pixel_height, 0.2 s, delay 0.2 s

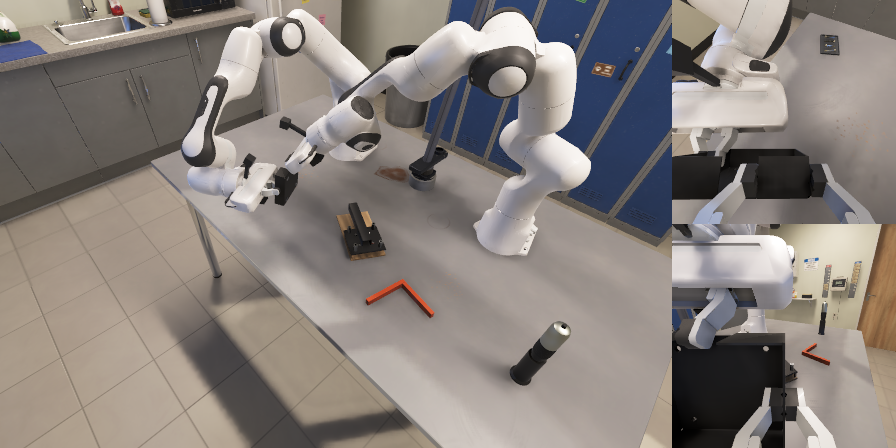R -163 651 821, 96 -8 -27, -27 0 -96, 2. L -119 597 905, -70 69 21, 29 0 96, 42. Camera 841, 1 69 72, 100 -2 0

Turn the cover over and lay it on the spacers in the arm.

R276188190500500500524 L292157244500500500490
